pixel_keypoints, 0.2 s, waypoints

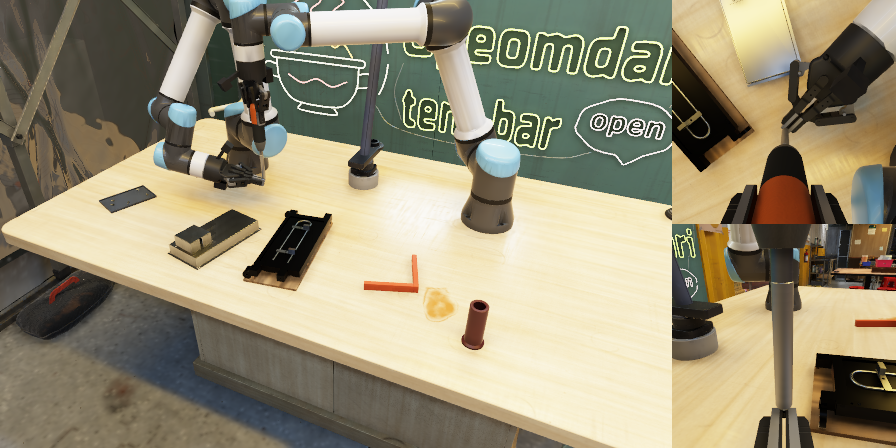R -235 -130 1509, 97 25 6, -9 54 -84, 2. L -217 -300 1400, 3 85 52, -60 -40 70, 35. Camera 811, 0 -84 -54

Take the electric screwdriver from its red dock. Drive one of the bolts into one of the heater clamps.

R380417500421432497420435502 L415269499417332497423338501
